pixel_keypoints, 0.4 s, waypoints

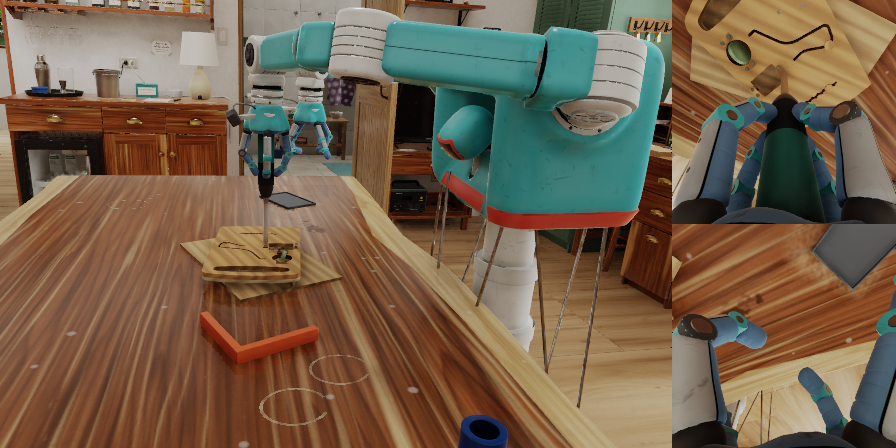R -69 -180 1344, -5 95 30, 85 -12 52, 40, tips 0 -27 111, 97 0 108, 0 27 111, -92 0 112. L -136 -104 1036, -5 95 30, -99 0 -17, 24, tips 0 19 122, 17 0 122, 0 -19 123, -21 0 123. Base. Camera 1166, 5 -95 -30

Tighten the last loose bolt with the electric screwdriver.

R474321500463394502481392499t500500500i500500501m500500500r496500496 L431331502422423503437423500t499473482i465501472m495538470r540501469 B500500500
